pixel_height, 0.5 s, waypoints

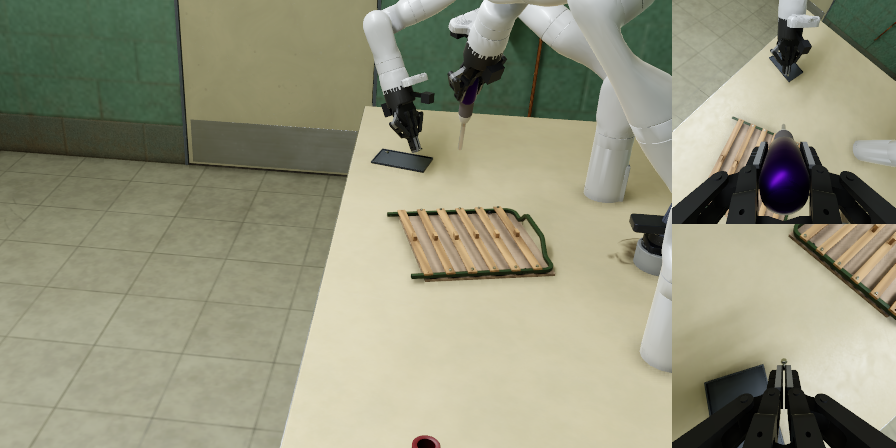R 222 792 1889, 33 88 -34, -63 -7 -78, 2. L 296 547 1603, -6 84 54, 86 -23 46, 36. Camera 884, 1 48 88, 100 -3 0

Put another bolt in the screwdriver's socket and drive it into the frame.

R437148104479541465498 L468087338500500500464
